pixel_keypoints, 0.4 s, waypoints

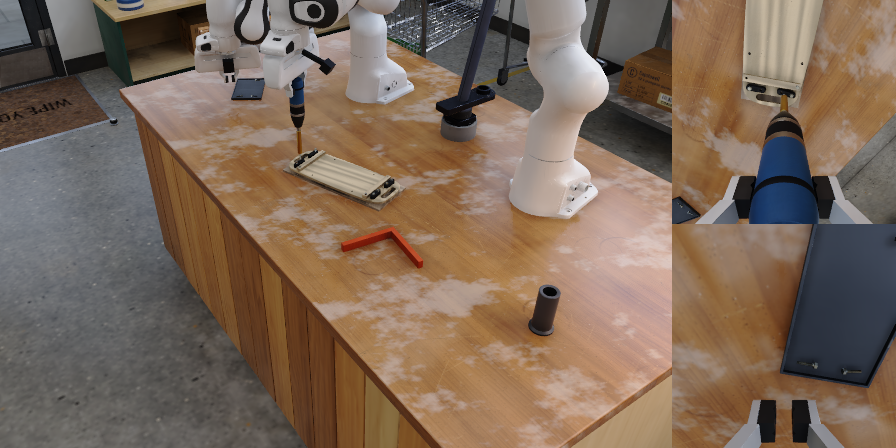R -330 -454 2011, 0 75 66, 98 -12 14, 10. L -99 -333 1570, 5 81 59, -46 54 -71, 36. Camera 917, -2 -80 -60

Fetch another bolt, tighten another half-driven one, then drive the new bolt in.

R403219524402275518410271524 L454222500457297508460292491
